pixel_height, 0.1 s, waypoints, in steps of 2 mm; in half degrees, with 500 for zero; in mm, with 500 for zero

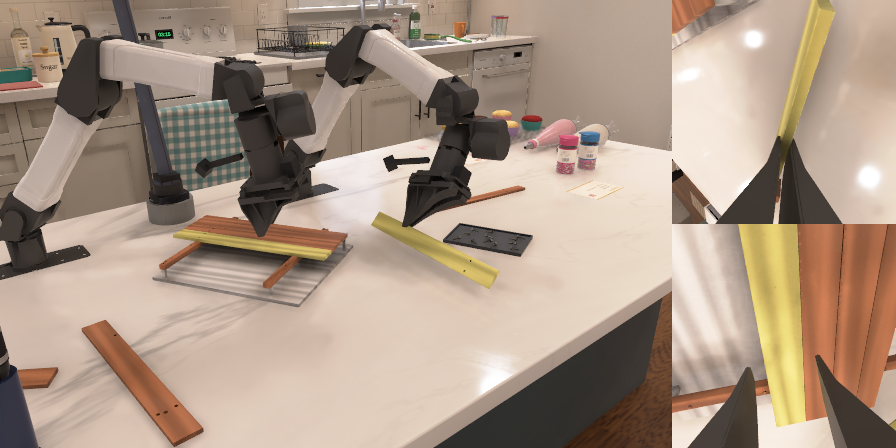R -136 368 931, 23 97 7, 26 -13 96, 42. L 123 394 988, -39 75 -53, 65 63 42, 5. Camera 1209, -1 37 93, 100 3 0

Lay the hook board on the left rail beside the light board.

R251208434488467487512 L383213419497513501495
